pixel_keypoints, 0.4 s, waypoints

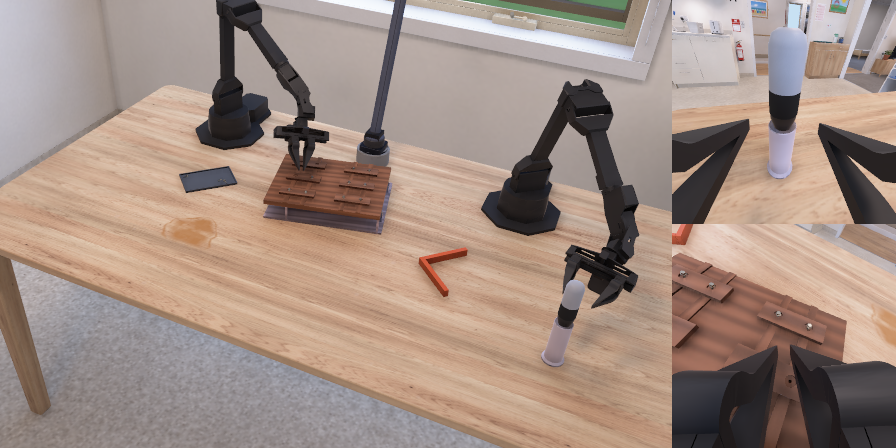R -95 -156 1875, -1 98 -18, -94 -7 -32, 11. L 505 151 1430, -64 64 -43, -75 -41 51, 62. Camera 1085, 4 -81 -59

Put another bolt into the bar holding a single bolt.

R444344484442411493430405484 L768550500
